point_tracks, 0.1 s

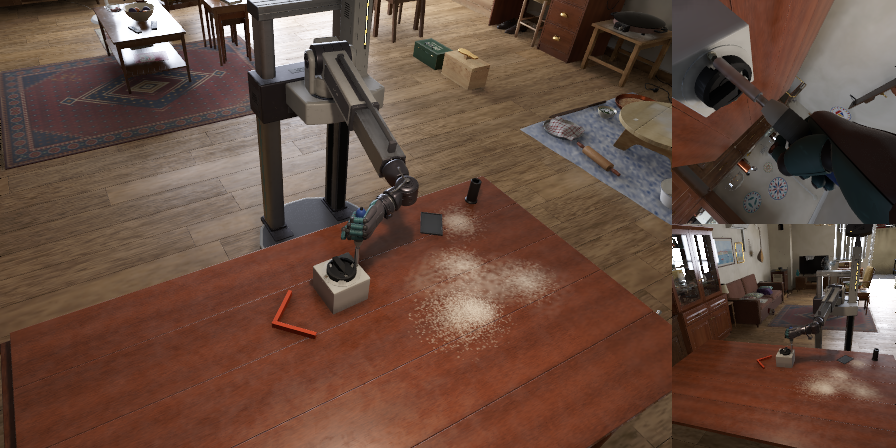R 5 11 1374, -100 5 6, 0 78 -62, 0, tips 35 65 101, 19 34 78, 5 29 74, -9 26 68, -20 28 65. Base. Camera 1919, 3 -75 -66
0: (379.8, 224.9, 1.367)
1: (336.8, 224.3, 1.380)
2: (336.8, 229.9, 1.368)
3: (0.035, 0.065, 0.101)
4: (0.019, 0.034, 0.078)
5: (0.005, 0.029, 0.074)
6: (-0.009, 0.026, 0.068)
7: (-0.020, 0.028, 0.065)
base: (0.000, 0.000, 0.000)

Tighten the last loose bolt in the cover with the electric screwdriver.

0: (379.5, 219.6, 1.356)
1: (336.1, 220.5, 1.368)
2: (336.4, 226.2, 1.356)
3: (0.034, 0.067, 0.101)
4: (0.019, 0.033, 0.076)
6: (-0.008, 0.025, 0.068)
7: (-0.018, 0.030, 0.052)
